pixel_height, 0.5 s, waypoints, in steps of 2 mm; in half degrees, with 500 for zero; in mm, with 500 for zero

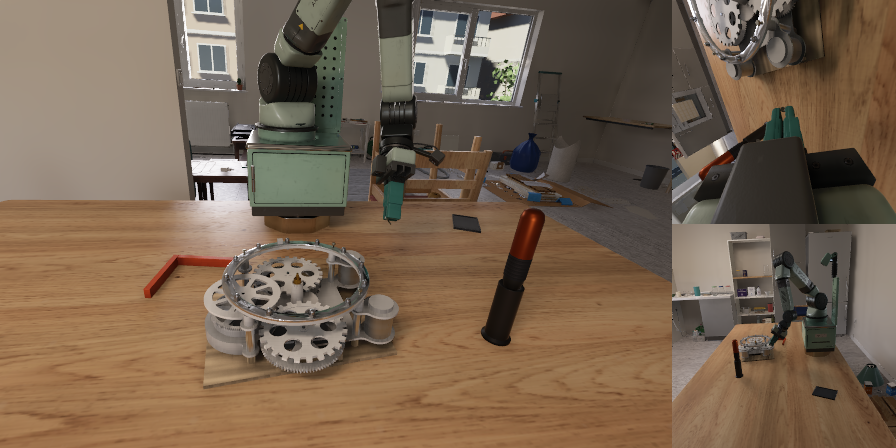R 128 248 637, -5 82 -58, -19 56 81, 6. Camera 1158, 2 40 92, 100 -6 0

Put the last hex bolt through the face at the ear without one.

R350227458503477530494
